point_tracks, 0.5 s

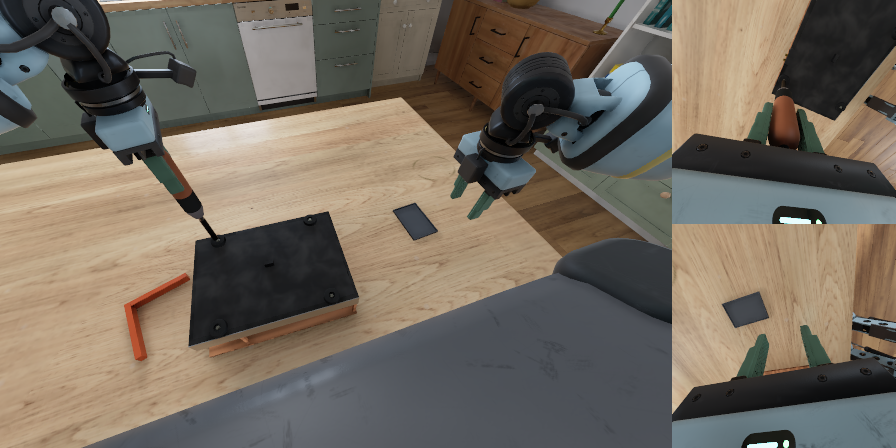R 252 -41 473, 2 59 80, 31 76 -57, 46. L -263 -75 392, 0 59 80, 47 71 -53, 32. Base. Head -18 53. Camera 555, 0 -60 -80
0: (496.9, 150.1, 0.377)
1: (455.0, 190.1, 0.492)
2: (475.8, 214.1, 0.455)
10: (117.4, 102.5, 0.296)
11: (173.1, 186.6, 0.379)
12: (169.5, 167.0, 0.406)
base: (0.000, 0.000, 0.000)
head: (-0.321, 0.924)

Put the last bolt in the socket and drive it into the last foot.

0: (497.1, 150.1, 0.376)
1: (455.1, 190.1, 0.492)
2: (475.9, 214.2, 0.454)
10: (120.6, 105.4, 0.298)
11: (174.2, 182.0, 0.389)
12: (172.7, 174.4, 0.400)
head: (-0.318, 0.925)
